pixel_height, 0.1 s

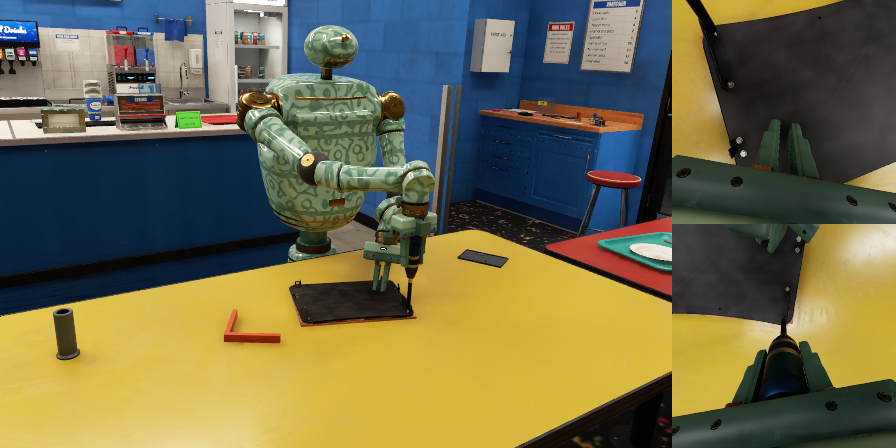R 209 501 1302, 2 100 -2, 85 0 52, 36. L 143 631 1426, -13 90 -41, -95 0 31, 12. Base. Camera 661, 1 30 95, 100 -3 0

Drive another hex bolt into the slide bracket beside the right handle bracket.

R411259162500500500464 L378286029 B500500500
